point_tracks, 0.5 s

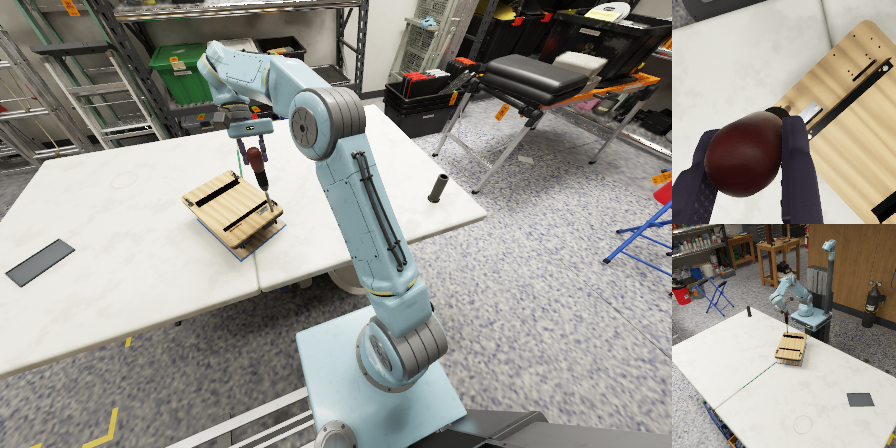R -220 -162 564, 14 92 36, -96 22 -19, 34. Base. Camera 638, 0 -62 -78
0: (232.9, 105.9, 0.521)
1: (258.5, 157.0, 0.569)
2: (236.3, 160.6, 0.559)
base: (0.000, 0.000, 0.000)

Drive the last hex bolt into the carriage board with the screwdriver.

0: (235.0, 105.4, 0.522)
1: (256.8, 157.4, 0.568)
2: (238.0, 159.6, 0.562)
